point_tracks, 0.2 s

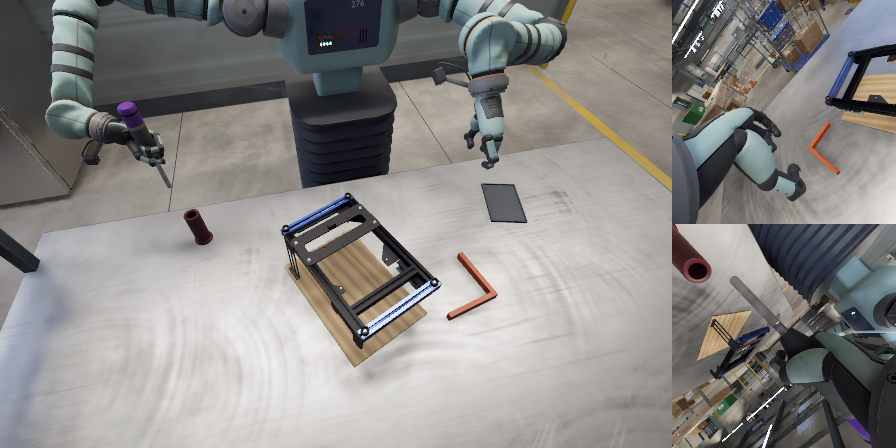R -374 -133 719, 63 69 -36, 74 -39 56, 0, tips 30 53 86, 16 29 61, 4 28 60. L 271 -127 662, 3 64 77, -20 -75 63, 29, tips 13 -10 91, 13 -68 91, 5 -36 62. Base. Camera 744, -4 -64 -77
0: (132.4, 126.3, 0.763)
1: (151.4, 161.1, 0.714)
2: (161.2, 158.4, 0.725)
3: (0.030, 0.053, 0.086)
4: (0.016, 0.029, 0.061)
5: (0.004, 0.028, 0.060)
10: (495.9, 100.3, 0.569)
11: (469.6, 149.3, 0.677)
12: (481.4, 165.4, 0.646)
13: (0.013, -0.010, 0.091)
14: (0.013, -0.068, 0.091)
15: (0.005, -0.036, 0.062)
base: (0.000, 0.000, 0.000)

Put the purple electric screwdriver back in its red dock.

0: (135.0, 134.1, 0.783)
1: (154.4, 168.4, 0.735)
2: (163.8, 165.6, 0.747)
3: (0.029, 0.055, 0.085)
4: (0.019, 0.038, 0.046)
5: (0.004, 0.040, 0.046)
10: (496.1, 100.3, 0.569)
11: (469.8, 149.4, 0.677)
12: (481.6, 165.4, 0.646)
13: (0.012, -0.011, 0.090)
15: (0.005, -0.036, 0.063)
